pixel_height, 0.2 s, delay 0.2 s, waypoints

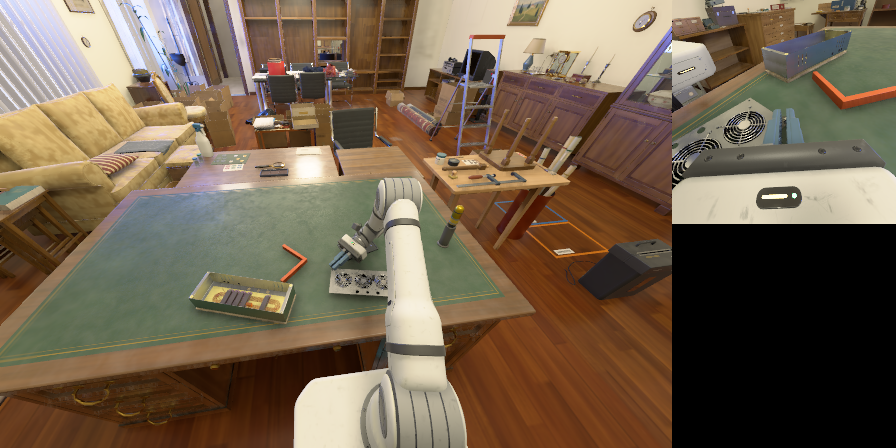R -7 670 523, -73 29 -62, -65 -1 76, 7. Base. Camera 709, 0 66 75, 100 0 0

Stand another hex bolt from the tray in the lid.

R333264038501500500501 B500500500
